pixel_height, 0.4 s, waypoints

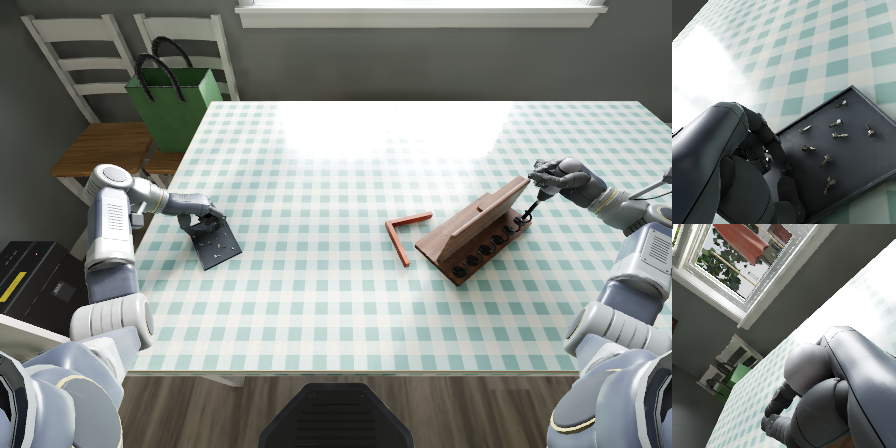R 435 419 470, -98 0 20, 20 1 98, 0, tips 15 22 124, 21 28 114, 6 42 76, -10 38 75, -22 36 73. L -328 600 424, 16 98 -11, -87 9 -48, 7, tips 18 -30 104, 18 -60 108, 7 -44 74, -10 -40 66, -21 -39 60. Base. Head 0 53. Camera 598, 0 80 60, 100 0 0

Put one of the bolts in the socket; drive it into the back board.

R529170171500500500500t507523494i504482483m500500496r500502492l501503486 L211231000500500500503t500503501m500500500r500500500l500500499 B500500500
